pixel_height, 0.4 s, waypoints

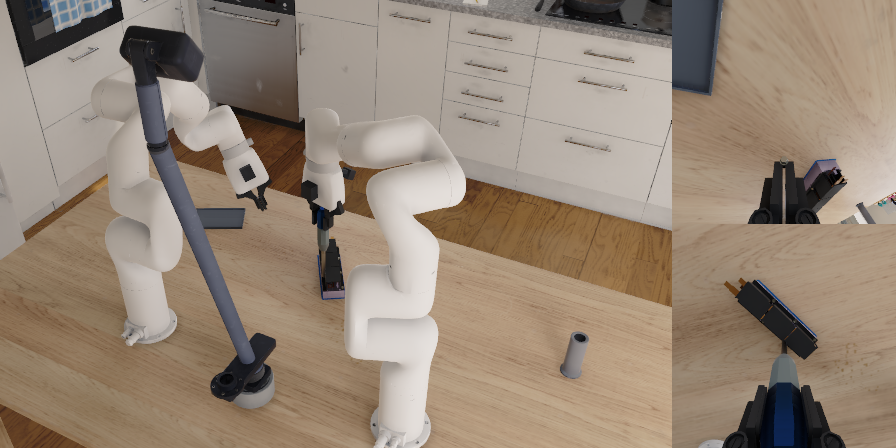R -34 1018 1397, -1 100 1, 74 1 -67, 29. L -212 1133 1629, 38 89 -24, 89 -28 37, 2. Camera 1240, 0 60 80, 100 0 0

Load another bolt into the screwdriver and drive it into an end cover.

R322218217499500500471 L273202133516566467498
